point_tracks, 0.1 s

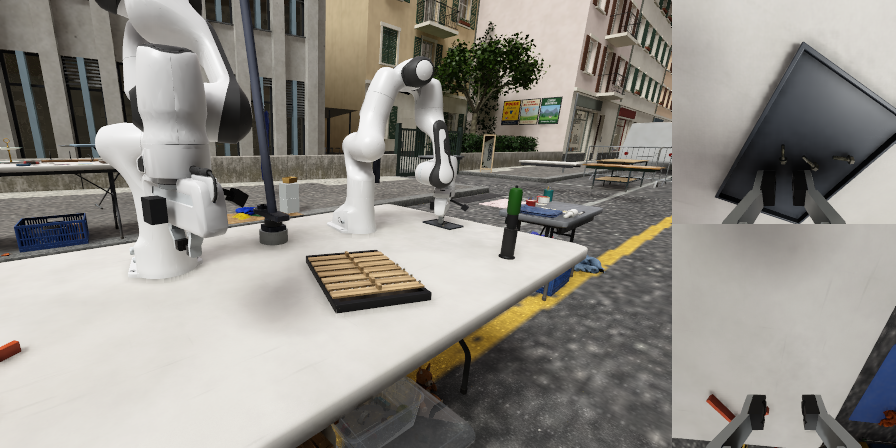R -234 34 512, -2 97 25, 74 18 -64, 30. L 470 -18 1450, -2 97 25, -43 22 -88, 13. Camera 355, 2 -97 -25
0: (178.7, 167.5, 0.482)
1: (179.4, 241.1, 0.528)
2: (193.7, 248.0, 0.496)
10: (443.0, 192.2, 1.420)
11: (439.7, 219.6, 1.435)
12: (440.7, 218.1, 1.465)

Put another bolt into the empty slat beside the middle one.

0: (178.6, 167.5, 0.482)
1: (179.4, 241.1, 0.528)
2: (193.6, 248.0, 0.496)
10: (443.0, 192.6, 1.422)
11: (439.8, 220.1, 1.436)
12: (440.8, 218.5, 1.466)
